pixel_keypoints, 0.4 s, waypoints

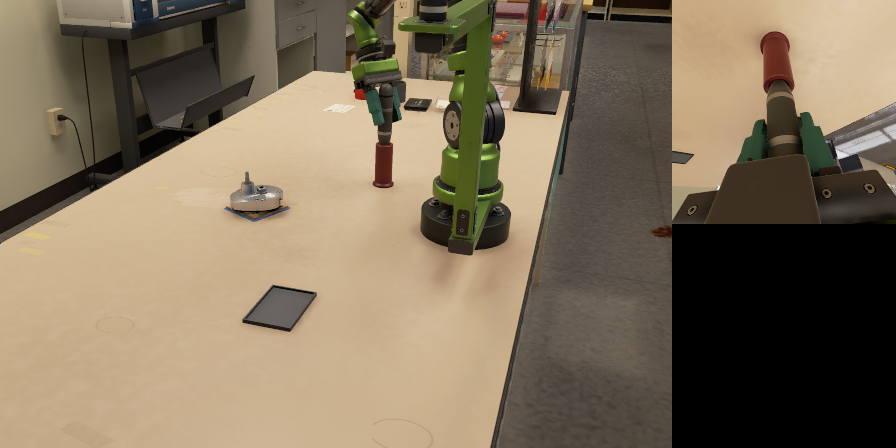R 111 -231 1535, 24 97 3, 84 -22 49, 36. Camera 576, 0 -91 -41

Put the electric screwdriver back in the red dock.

R537265502541348504559342501
